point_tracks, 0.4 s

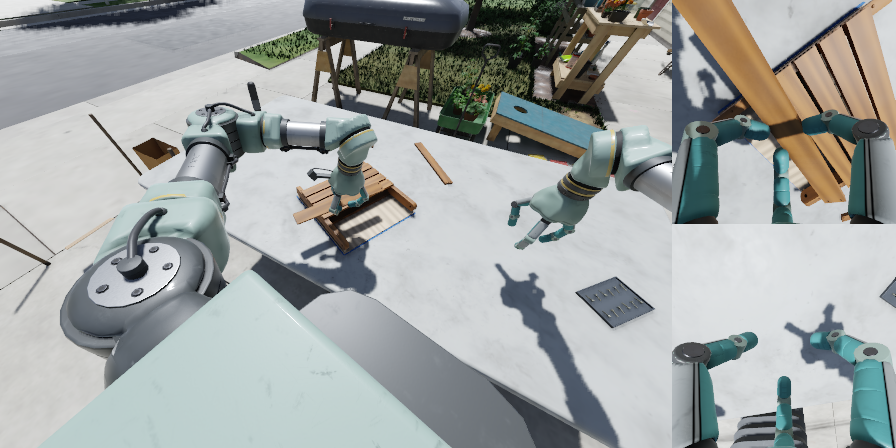R 479 28 568, 0 63 77, 26 75 -61, 66, tips 0 -41 143, 36 21 143, -35 21 143. L 18 -59 672, -9 52 85, -48 -77 42, 35, tips 0 29 132, 19 -14 131, -18 -15 131. Base. Head 39 50. Camera 1349, 0 -63 -77
0: (560.9, 200.5, 0.475)
1: (511.3, 221.6, 0.594)
2: (537.9, 248.0, 0.541)
3: (0.000, -0.041, 0.143)
4: (0.036, 0.021, 0.143)
5: (-0.035, 0.021, 0.143)
10: (346.5, 175.2, 0.571)
11: (336.6, 196.8, 0.684)
12: (345.7, 210.2, 0.661)
13: (0.000, 0.029, 0.132)
14: (0.019, -0.014, 0.131)
15: (-0.018, -0.015, 0.131)
base: (0.000, 0.000, 0.000)
head: (0.678, 0.881)

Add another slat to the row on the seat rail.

0: (560.7, 200.4, 0.475)
1: (511.3, 221.7, 0.594)
2: (537.7, 247.9, 0.541)
4: (0.035, 0.021, 0.143)
10: (351.1, 184.2, 0.586)
11: (341.2, 205.6, 0.696)
12: (348.8, 214.9, 0.681)
13: (0.000, 0.022, 0.130)
14: (0.017, -0.009, 0.129)
15: (-0.016, -0.009, 0.129)
